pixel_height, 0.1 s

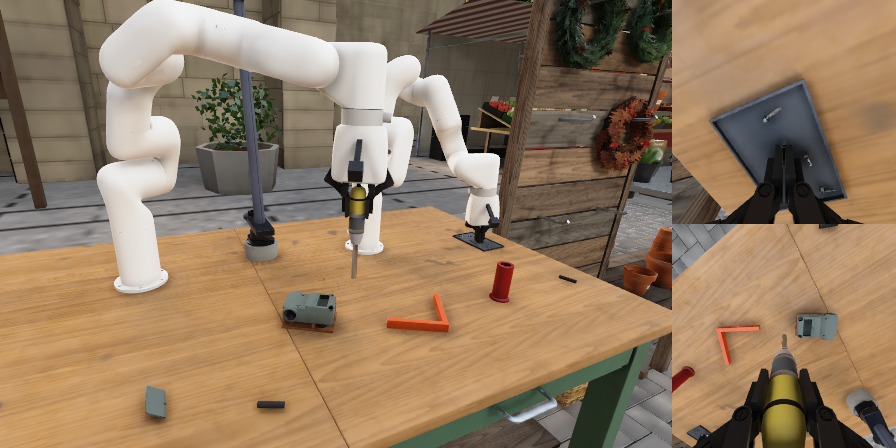R 48 201 691, 0 100 0, -99 0 13, 31. L 513 451 1204, 7 100 2, -100 7 -4, 2. Camera 480, 1 33 94, 100 -3 0

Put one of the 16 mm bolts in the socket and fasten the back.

R356203280500500500469 L479234031500500500498
